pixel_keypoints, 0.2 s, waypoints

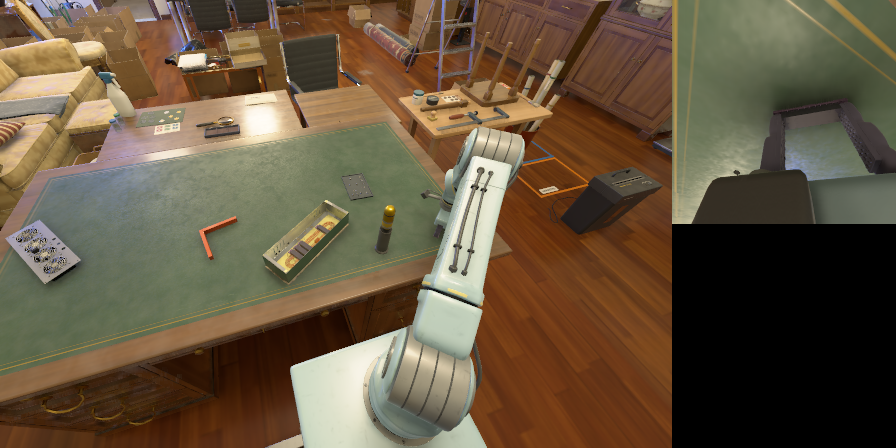R 385 -4 986, 1 65 76, -52 65 -56, 51. Base. Camera 1527, 0 -65 -76

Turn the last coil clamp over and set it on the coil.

R616457487607485486602501491 B500500500
